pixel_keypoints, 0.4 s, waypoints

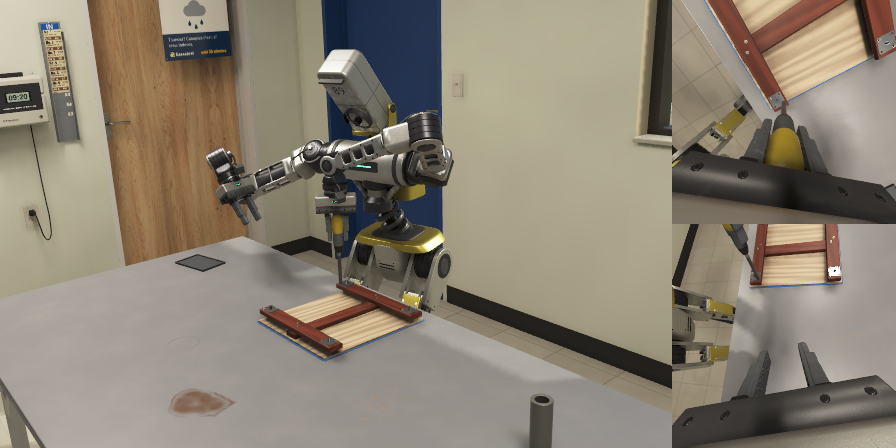R -255 -16 2083, 49 86 -12, -62 26 -74, 40. L 6 35 1957, 6 96 27, -100 4 8, 34. Base. Camera 1529, -5 -96 -29

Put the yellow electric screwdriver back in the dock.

R396439500 L499456500498518500504518501 B500500500
